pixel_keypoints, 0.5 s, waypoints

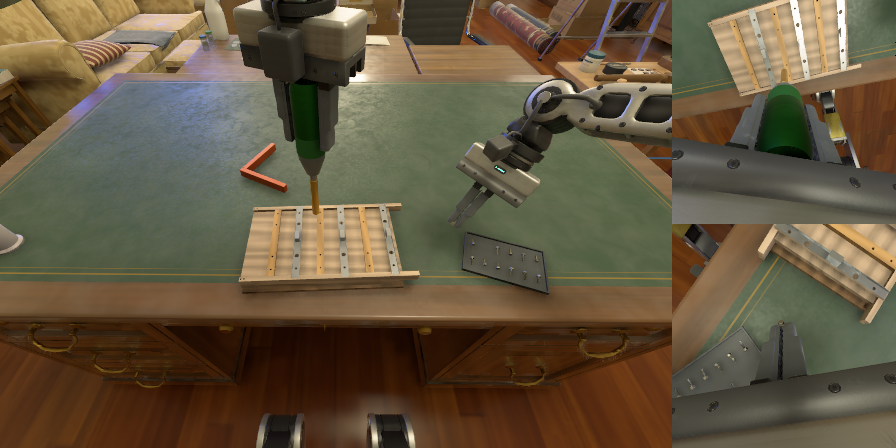R 217 -9 498, -43 74 52, -71 -63 32, 2. L -32 -108 333, 0 65 76, 90 33 -27, 38. Base. Head 0 50. Camera 460, 0 -64 -77

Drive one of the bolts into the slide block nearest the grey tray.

R650416538595494491589484490 L554178529547362541531357505 B500500500
